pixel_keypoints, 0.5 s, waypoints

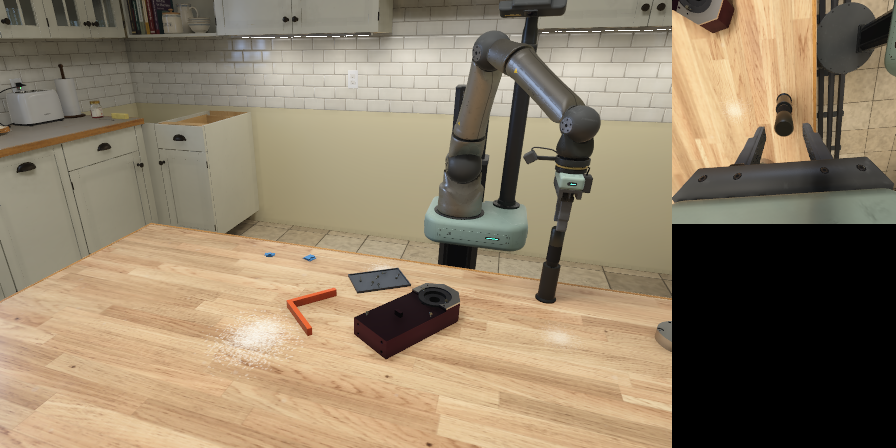R 522 -7 1034, 1 92 38, 34 -36 87, 52. Base. Camera 608, -2 -92 -38

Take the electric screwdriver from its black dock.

R726462525 B500500500
